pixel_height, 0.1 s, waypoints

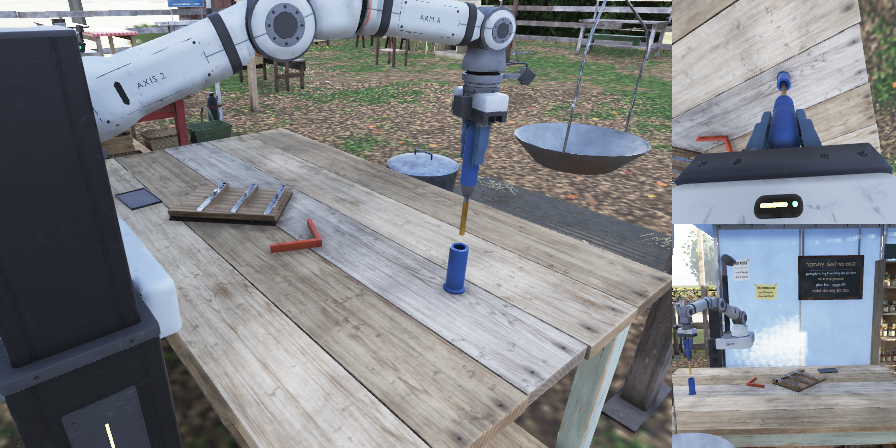R 261 274 869, 0 100 -1, 29 -1 -96, 32. Base. Camera 578, 0 44 90, 100 0 0

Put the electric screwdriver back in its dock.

R470164284500500500468 B500500500
